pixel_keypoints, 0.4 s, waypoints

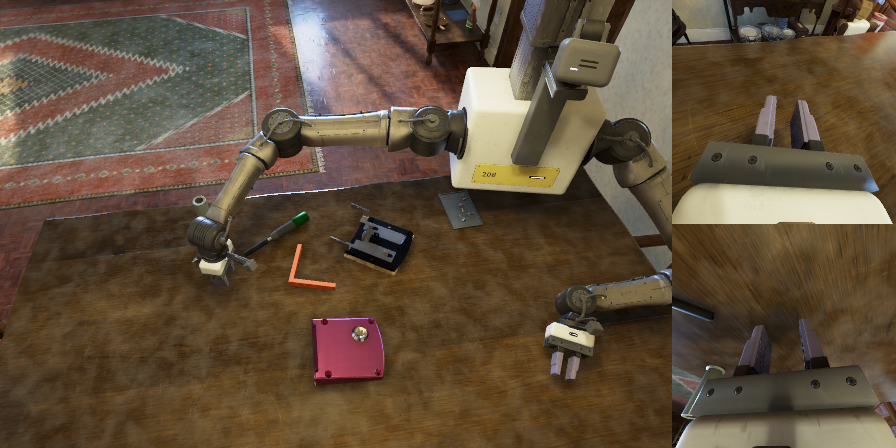R -300 135 1209, 2 63 78, -19 77 -61, 37. L 528 344 1051, -34 88 -34, -93 -27 24, 22. Base. Camera 1095, -1 -63 -77

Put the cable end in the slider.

R344496568362526560348546566 L733646500 B500500500
